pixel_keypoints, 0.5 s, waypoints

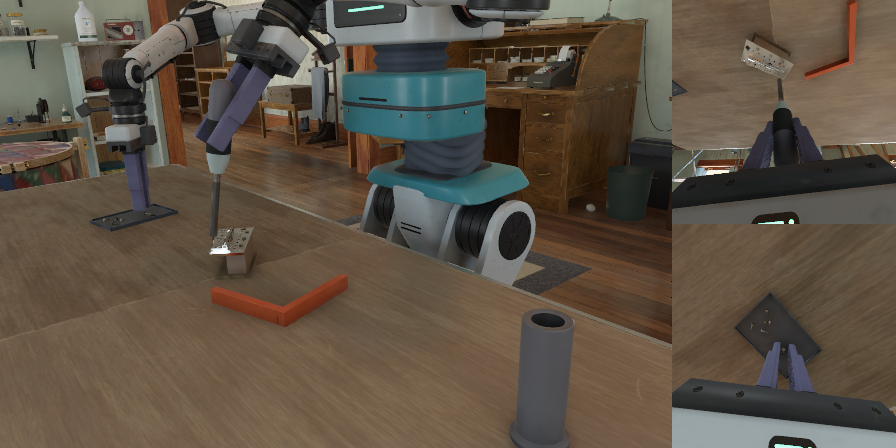R -403 -43 1165, 4 95 30, 7 -30 95, 15. L -169 -120 769, -51 86 -4, 58 31 -75, 34. Base. Camera 323, -5 -95 -30

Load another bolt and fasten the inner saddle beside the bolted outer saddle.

R297385501304473503309467498 L421261503380372520373369486 B500500500
